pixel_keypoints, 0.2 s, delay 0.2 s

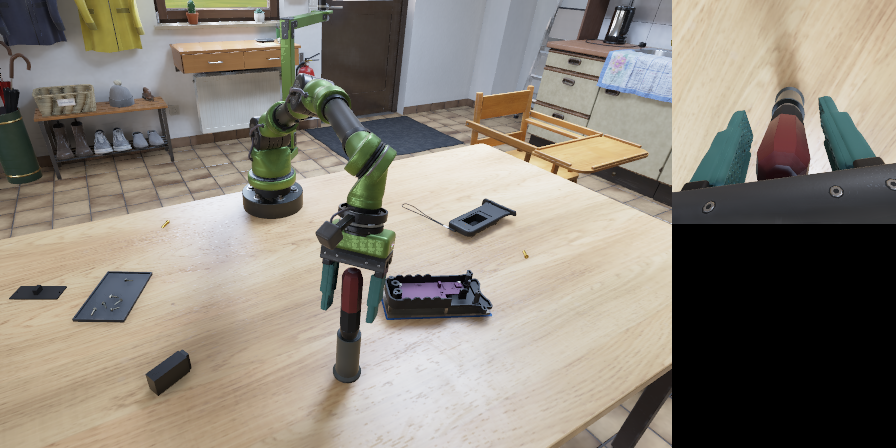R 20 122 632, -12 95 28, -93 -21 30, 60. Camera 584, 3 -86 -52

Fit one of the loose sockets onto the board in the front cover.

R531472520
